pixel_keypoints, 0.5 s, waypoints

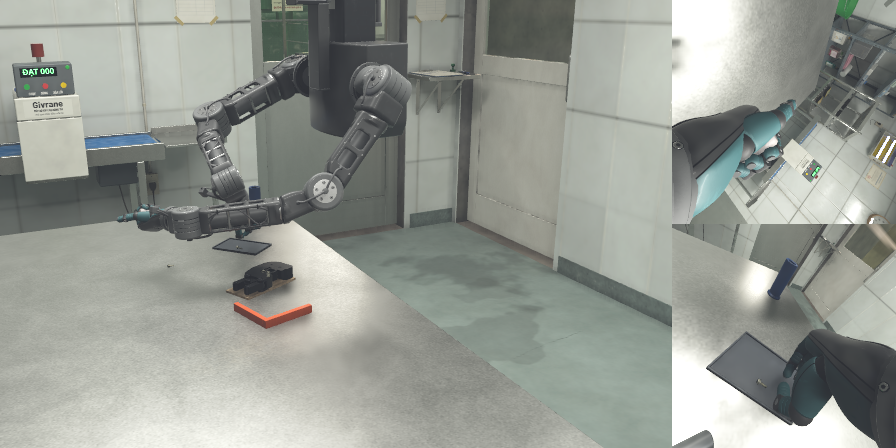R -265 42 2075, 1 95 30, 36 -29 89, 2, tips 18 35 106, 18 59 108, 7 44 75, -10 40 66. L -532 -67 1930, -46 -70 54, 55 -71 -45, 0, tips 67 -94 80, 21 -34 70, 5 -30 60, -11 -29 56. Base. Camera 700, -1 -95 -30

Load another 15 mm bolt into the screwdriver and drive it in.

R403477507404535509407534505t500500500i500500500m500500500r500500500 L319508500306458500303466500t498498500i500499495m500497497r500498497
